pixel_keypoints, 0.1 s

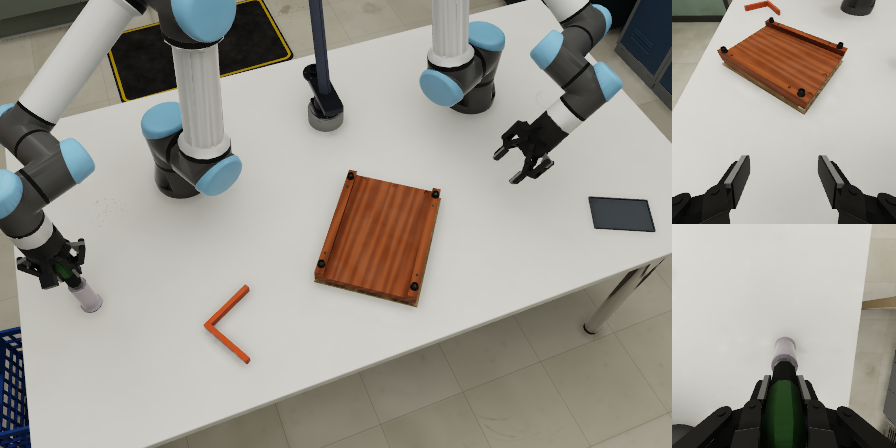R -562 97 1221, 2 54 84, -94 30 -17, 28. L 409 -138 1396, -60 61 51, -35 -78 52, 71. Camera 1228, 0 -55 -83

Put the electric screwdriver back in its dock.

R206523501248561502215577499 L709360500660392500680433500
